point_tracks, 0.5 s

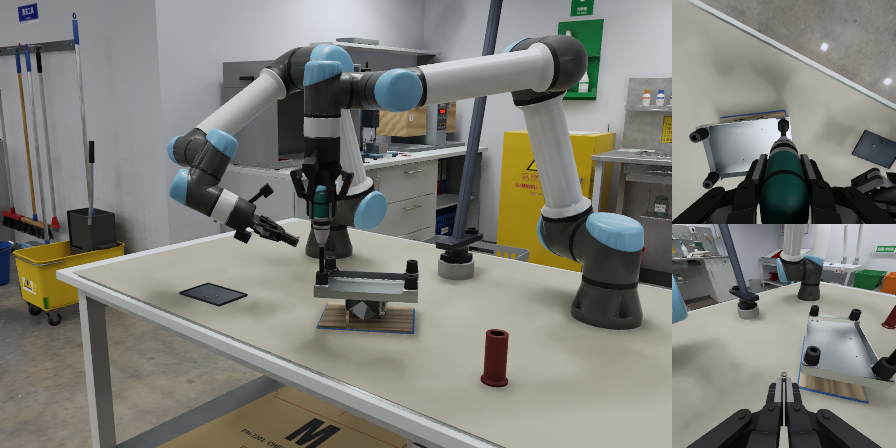R -115 35 1429, 88 44 17, 8 22 -97, 2. L -30 -34 1248, -1 97 22, -97 -7 24, 35. Camera 503, 0 -98 -22
0: (242.0, 215.2, 1.408)
1: (287.2, 236.3, 1.440)
2: (287.2, 238.5, 1.419)
10: (321.1, 149.7, 1.222)
11: (308.2, 206.1, 1.255)
12: (333.4, 207.7, 1.242)

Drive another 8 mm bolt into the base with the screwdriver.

0: (242.0, 215.3, 1.408)
1: (287.2, 236.5, 1.439)
2: (287.2, 238.5, 1.419)
10: (321.0, 151.4, 1.222)
11: (310.4, 207.9, 1.255)
12: (331.0, 209.2, 1.243)
